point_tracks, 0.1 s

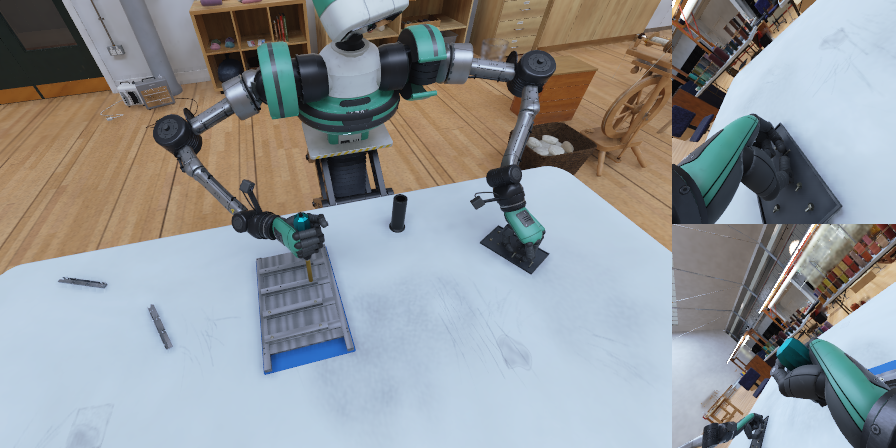R -8 5 684, 98 -18 4, 14 57 -81, 0, tips 36 65 102, 20 36 71, 6 34 70, -9 29 67, -20 28 66. L 483 86 859, 12 73 67, -46 -56 69, 0, tips 17 -36 106, 18 -58 108, 7 -44 74, -10 -40 66, -21 -39 60. Base. Camera 694, -5 -70 -71
0: (276.1, 234.9, 0.679)
1: (330.6, 222.5, 0.692)
2: (331.7, 227.8, 0.676)
3: (0.036, 0.065, 0.102)
4: (0.020, 0.036, 0.071)
5: (0.006, 0.034, 0.070)
6: (-0.009, 0.029, 0.067)
7: (-0.020, 0.028, 0.066)
10: (525.7, 222.2, 0.778)
11: (509.9, 252.3, 0.866)
12: (516.1, 257.0, 0.852)
13: (0.017, -0.036, 0.106)
14: (0.018, -0.058, 0.108)
15: (0.007, -0.044, 0.074)
16: (-0.010, -0.040, 0.066)
17: (-0.021, -0.039, 0.060)
base: (0.000, 0.000, 0.000)

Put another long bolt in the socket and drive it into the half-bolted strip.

0: (276.3, 237.4, 0.684)
1: (330.3, 224.6, 0.695)
2: (331.5, 229.9, 0.679)
3: (0.033, 0.070, 0.099)
4: (0.021, 0.045, 0.054)
5: (0.005, 0.045, 0.057)
6: (-0.010, 0.040, 0.052)
7: (-0.022, 0.039, 0.047)
10: (525.1, 223.4, 0.780)
11: (509.3, 253.3, 0.868)
12: (515.6, 258.0, 0.854)
13: (0.017, -0.038, 0.106)
14: (0.018, -0.054, 0.108)
15: (0.006, -0.044, 0.074)
16: (-0.010, -0.041, 0.066)
